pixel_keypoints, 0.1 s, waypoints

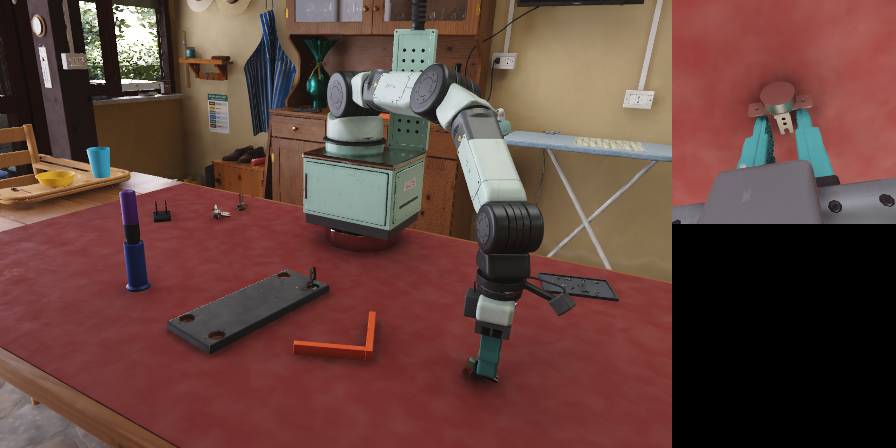R 238 216 769, -2 94 33, 39 -30 87, 24. Camera 1240, 2 -94 -33

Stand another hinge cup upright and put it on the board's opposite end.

R661603500649717500652694500
